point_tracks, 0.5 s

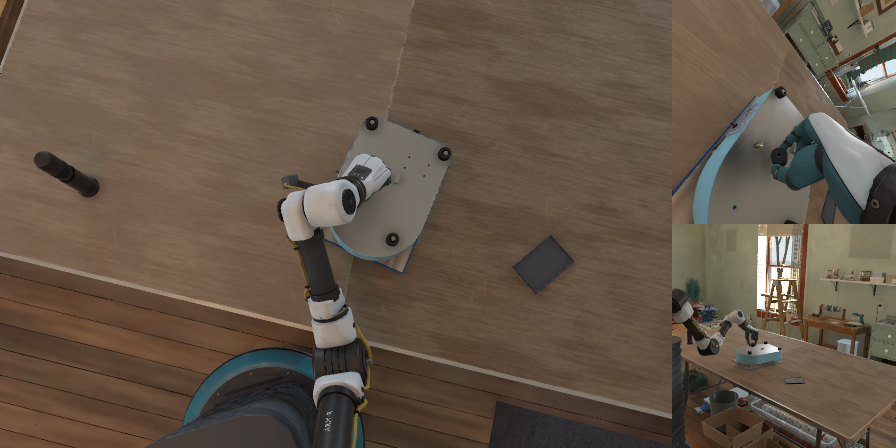R 66 -77 1178, 23 29 93, 40 -90 18, 12, tips 15 27 124, 15 63 126, 7 44 65, -10 42 57, -22 41 52. Base. Camera 1259, 0 -19 -98
0: (355.5, 163.3, 1.066)
1: (363.9, 192.7, 1.175)
2: (370.1, 178.8, 1.181)
3: (0.015, 0.027, 0.124)
4: (0.015, 0.063, 0.126)
5: (0.007, 0.044, 0.065)
6: (-0.010, 0.042, 0.057)
7: (-0.022, 0.041, 0.052)
base: (0.000, 0.000, 0.000)

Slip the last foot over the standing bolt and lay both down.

0: (378.1, 170.6, 1.056)
1: (365.4, 188.9, 1.172)
2: (369.2, 180.3, 1.176)
3: (0.016, 0.036, 0.123)
4: (0.016, 0.055, 0.124)
6: (-0.011, 0.042, 0.058)
7: (-0.021, 0.041, 0.052)
